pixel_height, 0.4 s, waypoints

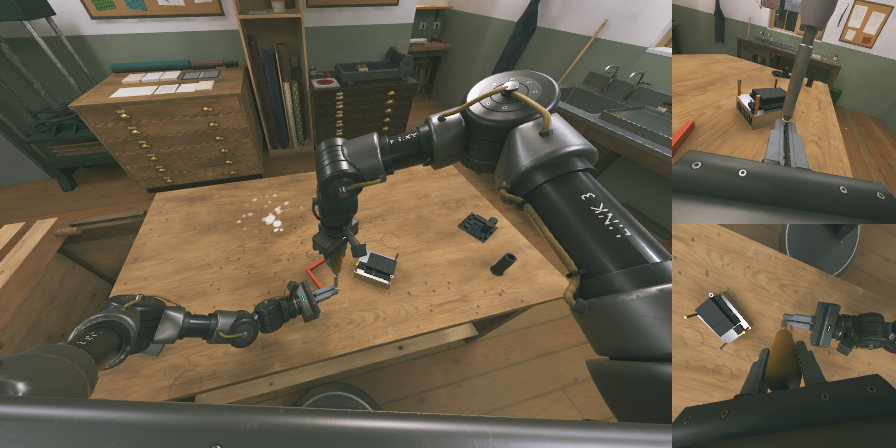R 0 506 329, -1 100 0, -69 0 -72, 34. L -7 689 323, 88 15 44, 45 0 -90, 4. Base. Camera 801, 0 75 66, 100 0 0

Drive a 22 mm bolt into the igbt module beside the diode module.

R335258290500486500466 L333289112499500500496 B500500501
